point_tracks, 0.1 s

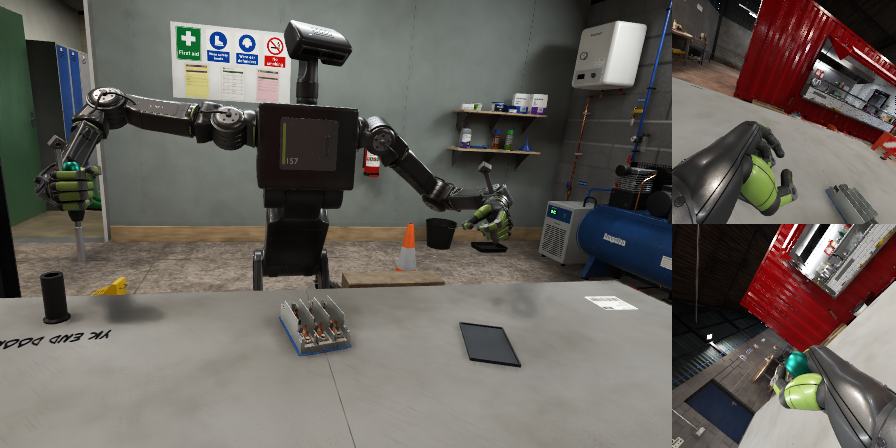R -446 -85 772, 99 -2 -12, -12 10 -99, 0, tips 35 64 103, 20 38 67, 6 38 68, -9 33 63, -22 31 60. L 316 15 929, -83 46 -32, -40 -8 91, 9, tips 18 -30 106, 18 -64 108, 6 -44 74, -10 -40 66, -21 -39 60. Base. Camera 441, 6 -97 -25
0: (47.3, 180.8, 0.786)
1: (107.2, 178.9, 0.782)
2: (100.1, 178.9, 0.762)
3: (0.035, 0.064, 0.103)
4: (0.020, 0.038, 0.067)
5: (0.006, 0.038, 0.068)
6: (-0.009, 0.033, 0.063)
7: (-0.022, 0.031, 0.060)
10: (506.6, 206.1, 0.967)
11: (466.6, 228.7, 0.942)
12: (475.6, 229.9, 0.915)
13: (0.018, -0.030, 0.106)
14: (0.018, -0.064, 0.108)
15: (0.006, -0.044, 0.074)
16: (-0.010, -0.040, 0.066)
17: (-0.021, -0.039, 0.060)
base: (0.000, 0.000, 0.000)

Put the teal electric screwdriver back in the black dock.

0: (27.1, 179.2, 0.785)
1: (83.0, 178.1, 0.770)
2: (74.2, 177.9, 0.750)
3: (0.034, 0.064, 0.102)
4: (0.020, 0.046, 0.056)
5: (0.005, 0.047, 0.059)
6: (-0.011, 0.043, 0.053)
7: (-0.021, 0.039, 0.048)
10: (506.7, 206.1, 0.968)
11: (466.6, 228.6, 0.942)
12: (475.7, 229.8, 0.915)
13: (0.017, -0.030, 0.107)
14: (0.017, -0.064, 0.108)
15: (0.006, -0.043, 0.074)
